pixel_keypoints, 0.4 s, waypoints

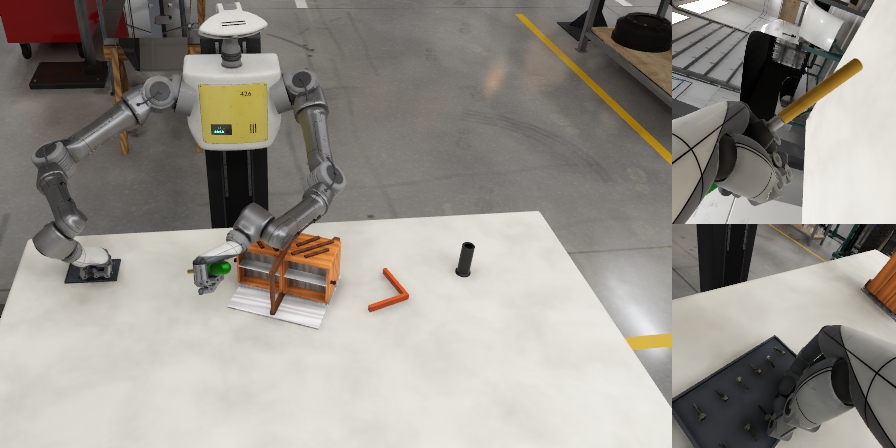R -713 152 1944, -22 68 70, 87 -19 46, 0, tips 18 40 123, 19 61 124, 7 47 80, -11 43 71. L -324 182 1643, -7 99 -11, 85 12 52, 0, tips 22 -64 115, 21 -41 73, 6 -40 74, -10 -36 68. Base. Camera 1333, 5 -80 -60

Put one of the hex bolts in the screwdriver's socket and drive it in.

R259535500t501506500i501494500m500500500r500500500 L375536500374607500367606500t502492494i500492487m500492488r499489491 B500500500
